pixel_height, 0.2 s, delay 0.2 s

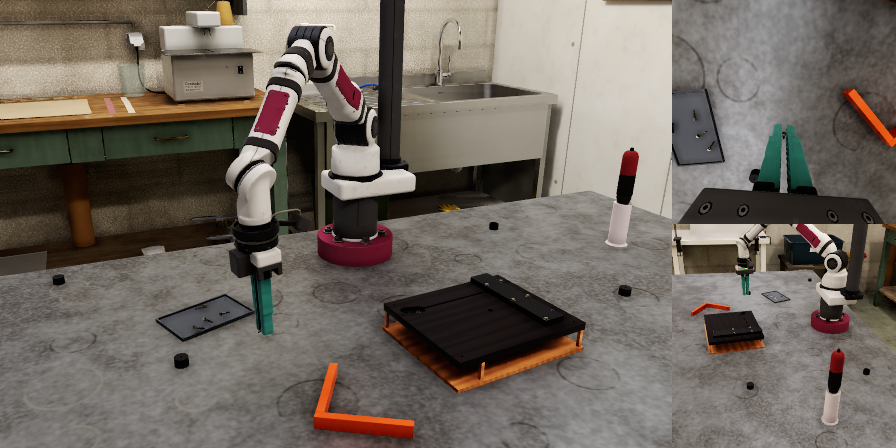R -114 479 859, 4 100 3, 53 1 -85, 6. Camera 537, 0 34 94, 100 0 0

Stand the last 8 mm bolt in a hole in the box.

R301327065505437495494
